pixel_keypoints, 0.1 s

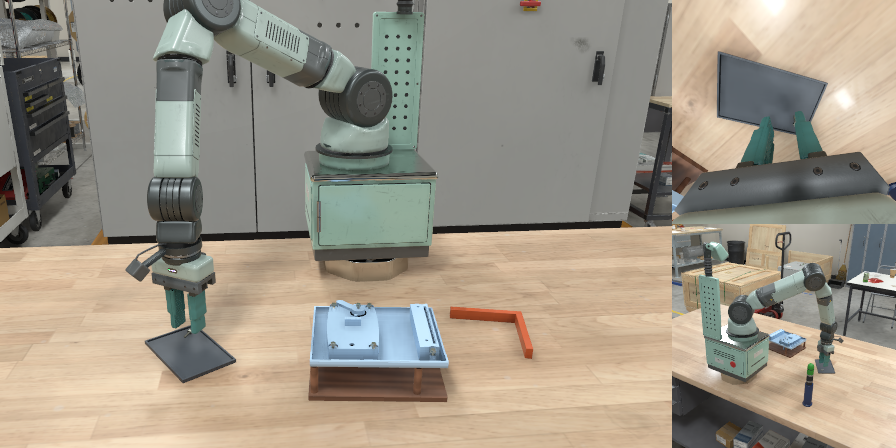R -255 168 1053, 0 93 36, -91 -15 39, 32. Camera 573, 1 -94 -35

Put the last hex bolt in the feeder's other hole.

R341553508359652507335642507
